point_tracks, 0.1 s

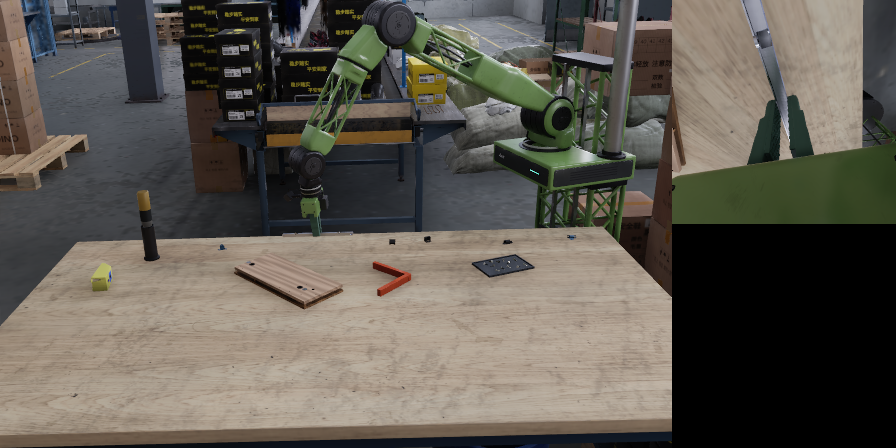R -57 36 2099, 12 90 42, 17 -44 88, 12. Base. Camera 845, -3 -93 -37
0: (311.4, 199.1, 2.048)
1: (315.6, 237.0, 2.085)
2: (317.5, 232.4, 2.113)
base: (0.000, 0.000, 0.000)

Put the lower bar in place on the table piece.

0: (313.2, 201.9, 2.025)
1: (320.7, 238.9, 2.068)
2: (323.4, 234.2, 2.091)
